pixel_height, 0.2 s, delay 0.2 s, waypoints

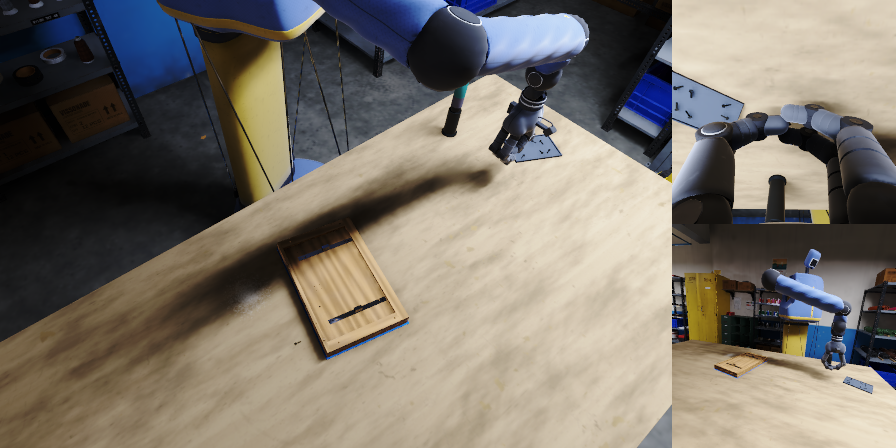R 481 877 888, 1 100 0, -82 1 -57, 0, tips 0 -6 157, 15 6 159, -15 4 159. Base. Camera 954, 0 80 60, 100 -1 0

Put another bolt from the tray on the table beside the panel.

R487170081501506501500t500503499i500497498m500499499 B500500500
